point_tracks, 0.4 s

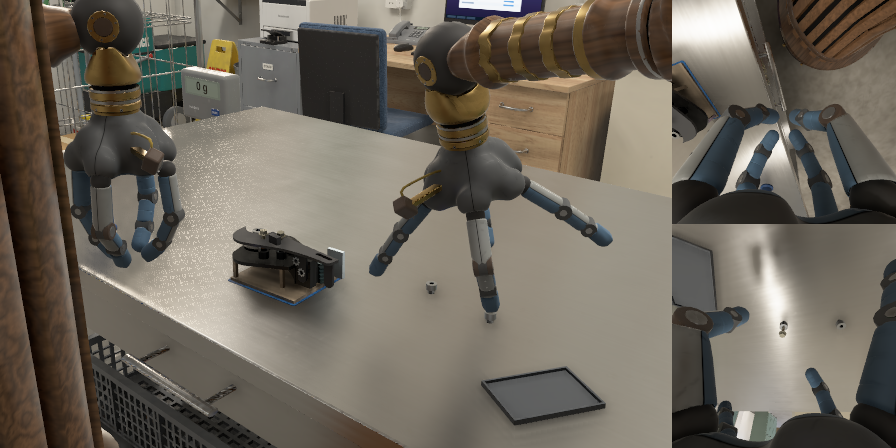R 199 52 945, 25 85 47, 14 -51 85, 122, tips 0 -77 179, 145 0 158, 0 65 179, -146 0 158. L -267 29 937, -1 93 37, -18 37 -91, 29, tips 0 24 179, 24 0 179, 0 -24 179, -23 1 179. Base. Camera 488, 1 -93 -37
0: (471.9, 183.1, 0.888)
1: (488.8, 295.0, 0.884)
2: (484.5, 234.6, 1.005)
3: (0.000, -0.077, 0.179)
4: (0.145, 0.000, 0.158)
5: (0.000, 0.065, 0.179)
6: (-0.146, 0.000, 0.158)
10: (120.8, 156.9, 0.892)
11: (121.6, 252.9, 0.914)
12: (138.0, 238.3, 0.959)
13: (0.000, 0.024, 0.179)
14: (0.024, 0.000, 0.179)
15: (0.000, -0.024, 0.179)
16: (-0.023, 0.001, 0.179)
base: (0.000, 0.000, 0.000)

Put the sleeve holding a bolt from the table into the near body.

0: (489.2, 179.9, 0.895)
1: (497.5, 285.2, 0.897)
2: (480.9, 245.7, 0.996)
3: (0.000, -0.059, 0.179)
4: (0.146, 0.000, 0.157)
5: (0.000, 0.046, 0.179)
6: (-0.146, 0.000, 0.157)
10: (120.8, 156.8, 0.892)
11: (121.6, 252.8, 0.915)
12: (137.9, 238.3, 0.959)
16: (-0.024, 0.000, 0.179)
